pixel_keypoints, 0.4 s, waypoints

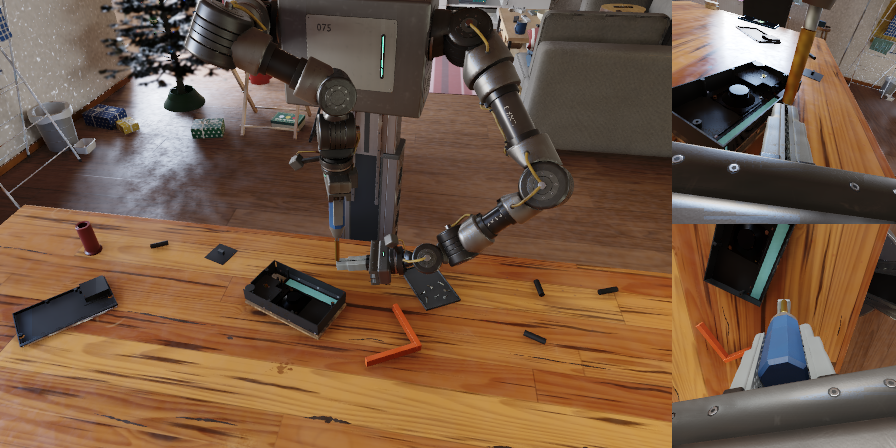R 2 -22 1075, 1 78 62, -13 -61 78, 34. L 14 99 1170, -98 8 20, 11 -62 78, 2. Base. Camera 892, -2 -78 -62

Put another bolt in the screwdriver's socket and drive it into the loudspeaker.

R499416500501488513499480488 L553554500505555497504561502 B500500500
